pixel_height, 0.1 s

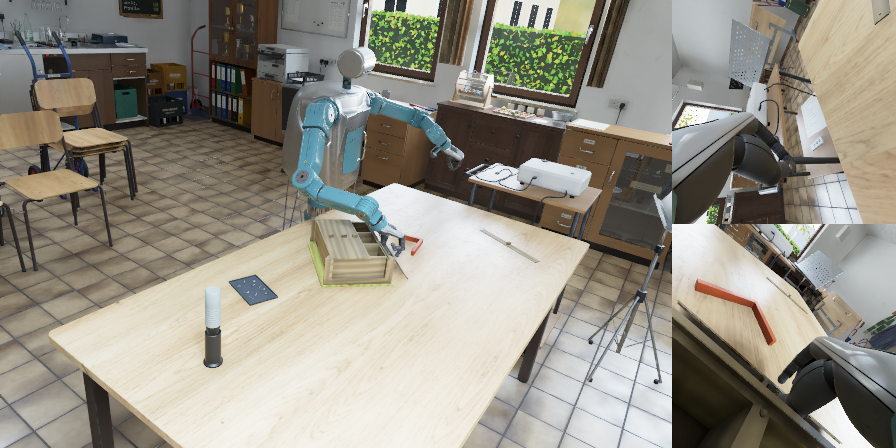R 284 810 1607, 10 99 2, 98 -11 19, 10, tips 15 29 124, 15 64 125, 6 44 75. L 619 660 2261, 13 86 49, -99 6 16, 0, tips 15 -42 123, 17 -50 124, 7 -45 63. Base. Camera 841, 4 40 91, 100 -10 0

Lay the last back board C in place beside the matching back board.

R392254028500500500499t501500500i500501500m500500499 L452167181500500500501t501494498i501506497m500500500 B500500500
